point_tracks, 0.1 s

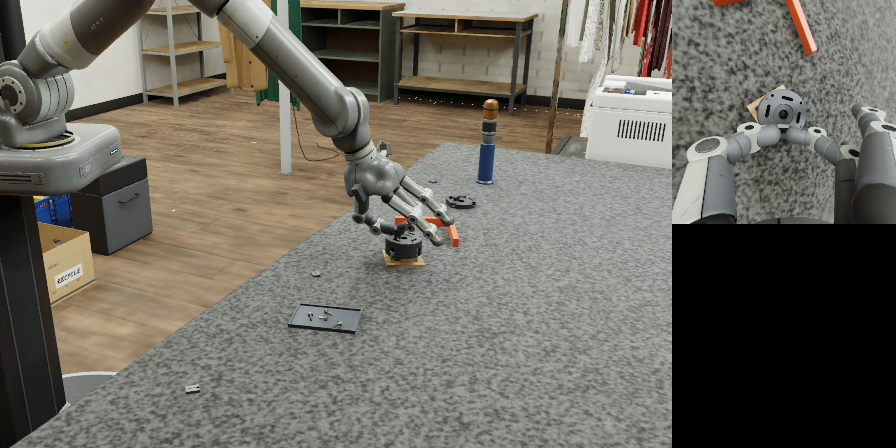R 122 14 1385, 41 78 48, 81 -8 -58, 6, tips 0 -17 158, 30 96 175, 0 13 160, -30 96 175. Base. Camera 1339, 0 -93 -36
0: (373.0, 181.4, 1.328)
1: (390.8, 230.6, 1.393)
2: (402.2, 229.7, 1.377)
3: (0.000, -0.017, 0.158)
4: (0.030, 0.096, 0.175)
5: (0.000, 0.013, 0.160)
6: (-0.030, 0.096, 0.175)
base: (0.000, 0.000, 0.000)

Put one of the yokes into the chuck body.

0: (368.3, 187.8, 1.323)
1: (392.0, 231.6, 1.393)
2: (400.7, 230.8, 1.380)
3: (0.000, -0.012, 0.155)
4: (0.030, 0.095, 0.176)
5: (0.000, 0.005, 0.156)
6: (-0.030, 0.095, 0.176)
